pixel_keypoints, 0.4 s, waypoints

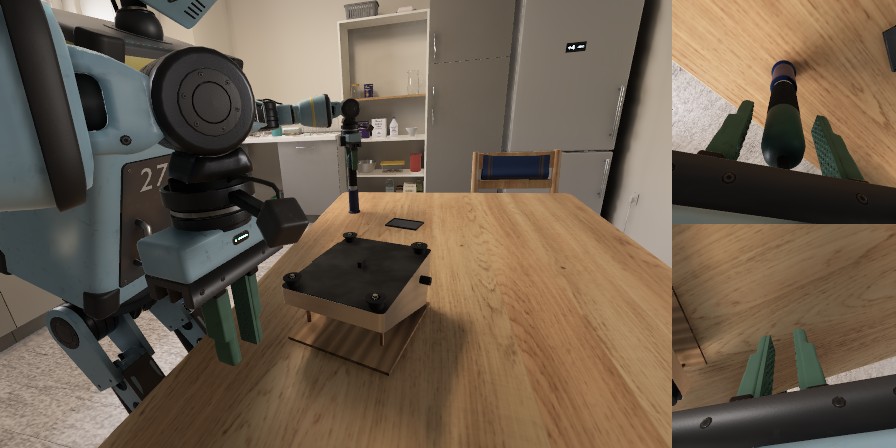R -91 108 317, 7 94 34, -44 34 -84, 20. L 62 -226 1299, 7 94 34, 25 31 -92, 58. Base. Camera 419, -7 -94 -34

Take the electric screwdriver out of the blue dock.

R379492501 L513371505 B500500500
